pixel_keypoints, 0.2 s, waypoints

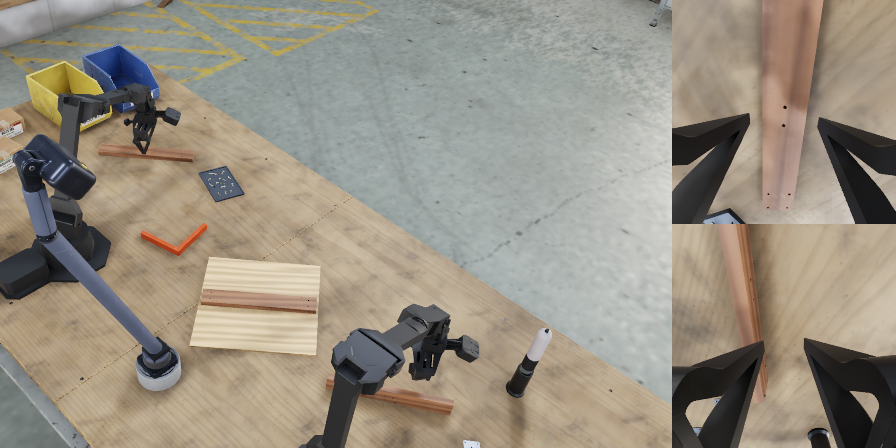R 190 343 1500, -11 72 69, 17 -67 72, 36. L -610 -254 2068, -11 72 69, -1 -69 72, 62. Camera 1339, 10 -72 -69

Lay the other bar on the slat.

R590685490579745491581714491 L308339504314374504309397504
